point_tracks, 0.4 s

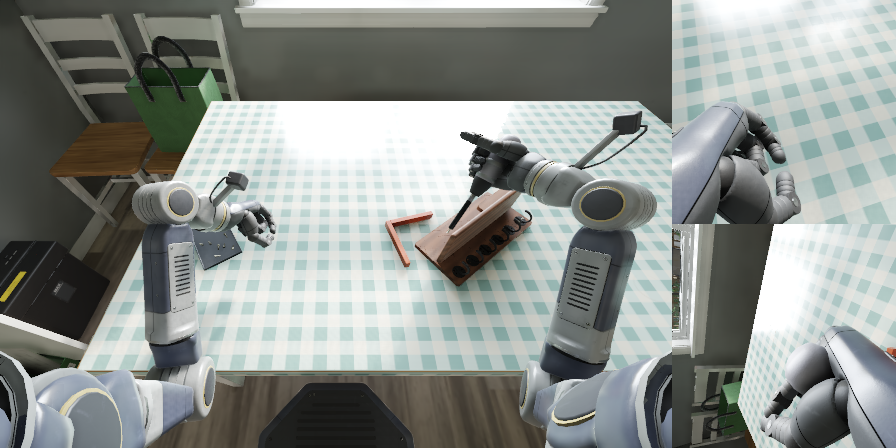R 245 -159 517, -81 -51 29, 41 -15 90, 0, tips 16 22 124, 21 27 114, 6 42 76, -10 38 75, -22 37 73. L -137 32 616, 54 66 51, 3 60 -80, 2, tips 17 -35 105, 18 -60 107, 7 -44 68, -10 -40 61, -21 -39 55. Base. Head 0 53. Camera 597, 0 -60 -80
0: (531.8, 166.9, 0.483)
1: (466.5, 137.1, 0.508)
2: (466.4, 138.4, 0.526)
3: (0.016, 0.022, 0.124)
4: (0.021, 0.027, 0.114)
5: (0.006, 0.042, 0.076)
6: (-0.010, 0.038, 0.075)
7: (-0.022, 0.037, 0.073)
10: (233.8, 198.8, 0.555)
11: (272.5, 240.4, 0.608)
12: (274.0, 234.2, 0.625)
13: (0.017, -0.035, 0.105)
14: (0.018, -0.060, 0.107)
15: (0.007, -0.044, 0.068)
16: (-0.010, -0.040, 0.061)
17: (-0.021, -0.039, 0.055)
base: (0.000, 0.000, 0.000)
head: (0.000, 0.925)

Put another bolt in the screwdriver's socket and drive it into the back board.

0: (566.5, 161.4, 0.488)
1: (496.8, 144.4, 0.502)
2: (494.6, 142.8, 0.519)
3: (0.023, 0.047, 0.117)
4: (0.025, 0.010, 0.099)
5: (0.006, 0.043, 0.073)
6: (-0.010, 0.040, 0.066)
7: (-0.021, 0.039, 0.060)
10: (205.8, 196.1, 0.570)
11: (236.7, 238.7, 0.638)
12: (240.3, 231.8, 0.654)
13: (0.017, -0.033, 0.106)
14: (0.018, -0.061, 0.108)
15: (0.007, -0.042, 0.072)
16: (-0.010, -0.040, 0.063)
17: (-0.021, -0.039, 0.057)
